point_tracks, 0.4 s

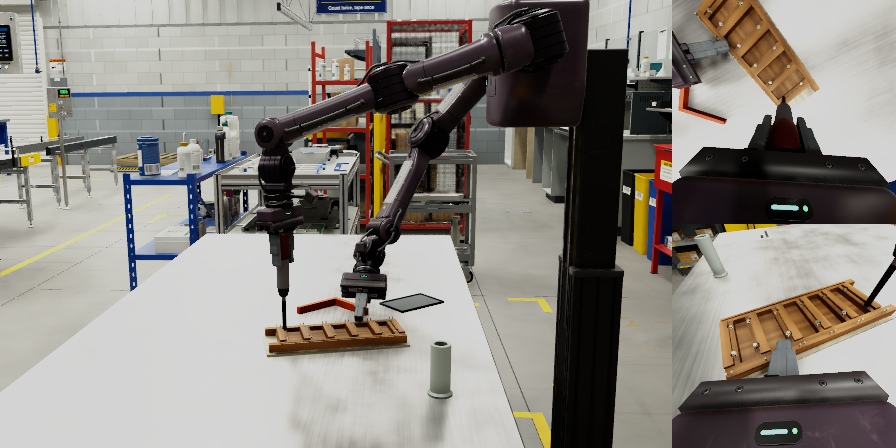R 55 218 1708, -15 66 -73, -98 -4 17, 0. L -120 80 1622, 5 99 15, -57 15 -81, 34. Base. Camera 1336, -1 -98 -19
0: (364.2, 278.1, 1.796)
1: (362.2, 314.5, 1.707)
2: (353.9, 314.0, 1.710)
10: (278.5, 205.9, 1.603)
11: (274.4, 260.7, 1.600)
12: (289.4, 256.0, 1.644)
base: (0.000, 0.000, 0.000)

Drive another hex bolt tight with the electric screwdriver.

0: (364.3, 279.4, 1.797)
1: (362.4, 316.4, 1.709)
2: (354.1, 315.9, 1.712)
10: (278.7, 204.8, 1.602)
11: (279.3, 258.1, 1.612)
12: (284.9, 256.4, 1.628)
